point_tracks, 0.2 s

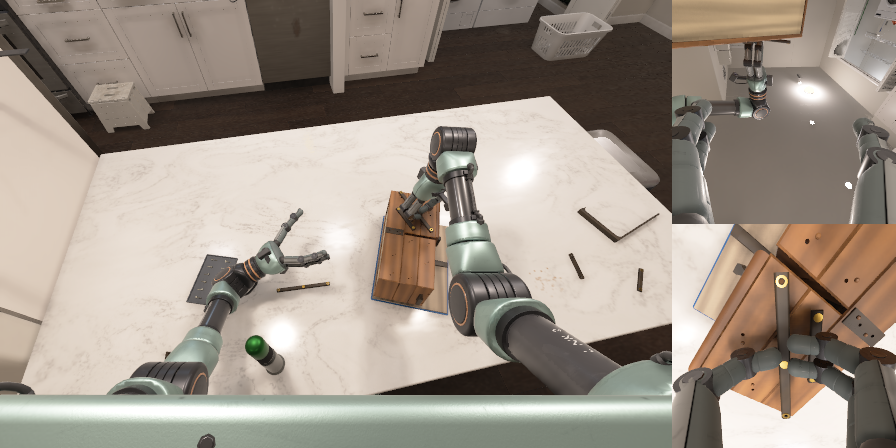R 218 -26 785, -7 58 81, -88 35 -33, 4, tips 0 -11 129, 12 11 130, -12 10 130. L -67 26 744, 84 -54 2, -46 -71 53, 126, tips 0 75 145, 12 -74 147, -12 -74 147. Base. Head 0 56. Camera 785, 0 -56 -83
0: (432.0, 182.4, 0.688)
1: (420.1, 211.8, 0.789)
2: (413.0, 214.8, 0.781)
3: (0.000, -0.011, 0.129)
4: (0.012, 0.011, 0.130)
5: (-0.012, 0.010, 0.130)
10: (268.6, 258.5, 0.741)
11: (297.4, 213.1, 0.783)
12: (321.4, 255.2, 0.705)
13: (0.000, 0.075, 0.145)
14: (0.012, -0.074, 0.147)
15: (-0.012, -0.074, 0.147)
base: (0.000, 0.000, 0.000)
head: (0.001, 0.977)

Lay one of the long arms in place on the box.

0: (431.7, 182.0, 0.692)
1: (419.3, 211.5, 0.793)
2: (413.5, 214.0, 0.787)
3: (0.000, -0.008, 0.127)
4: (0.012, 0.009, 0.130)
5: (-0.012, 0.009, 0.130)
10: (268.6, 258.5, 0.742)
11: (297.3, 213.1, 0.783)
12: (321.3, 255.1, 0.705)
head: (0.001, 0.979)
